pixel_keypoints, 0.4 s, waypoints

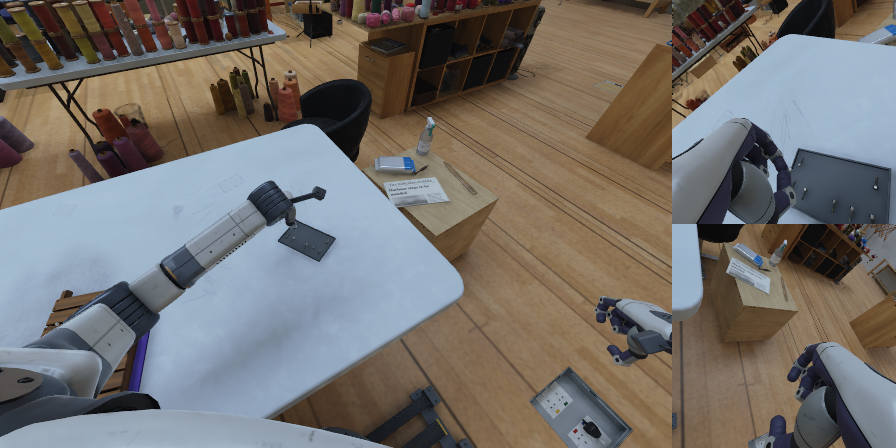R 516 216 544, 0 65 76, 21 -74 64, 26, tips 16 18 107, 16 76 107, 6 44 75, -10 40 66, -21 39 59. L -120 -7 788, 12 60 79, 24 76 -61, 0, tips 18 -41 106, 19 -53 107, 7 -45 63, -10 -43 56, -22 -42 51. Base. Head 12 49. Camera 683, 0 -65 -76

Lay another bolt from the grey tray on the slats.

R818627499768682503760650496t500500500i500500500m500500500r500500500l500501501 L409459392434508403434499405t500495498i501506496m500501500r500500500l500500500 B500500500 E499500
